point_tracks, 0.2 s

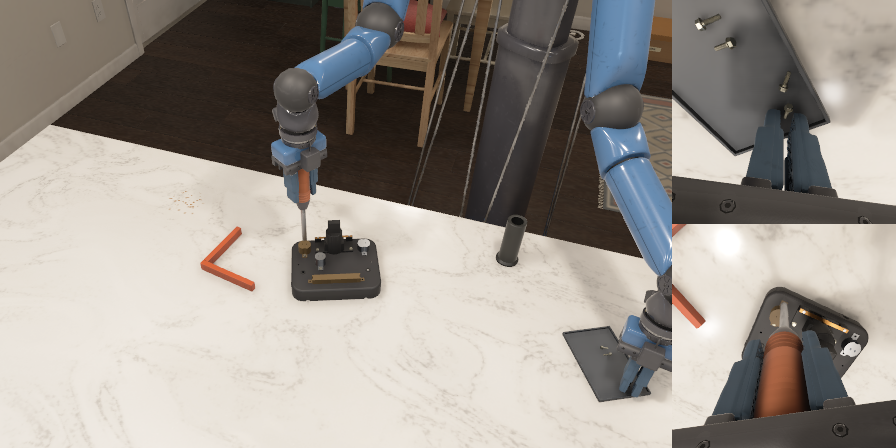R -68 -66 1160, 0 74 67, 79 -42 46, 32. L 515 280 1018, -11 85 52, 86 34 -38, 9. Base. Camera 1674, 0 -74 -68
0: (297.8, 139.1, 1.079)
1: (290.0, 194.8, 1.148)
2: (311.1, 184.6, 1.172)
10: (657.4, 332.2, 0.956)
11: (639.1, 387.4, 1.013)
12: (621.6, 380.1, 1.024)
base: (0.000, 0.000, 0.000)

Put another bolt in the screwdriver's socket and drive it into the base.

0: (297.7, 138.9, 1.078)
1: (296.4, 191.4, 1.155)
2: (304.6, 187.5, 1.164)
10: (656.5, 332.6, 0.958)
11: (635.6, 386.6, 1.017)
12: (623.6, 381.5, 1.024)
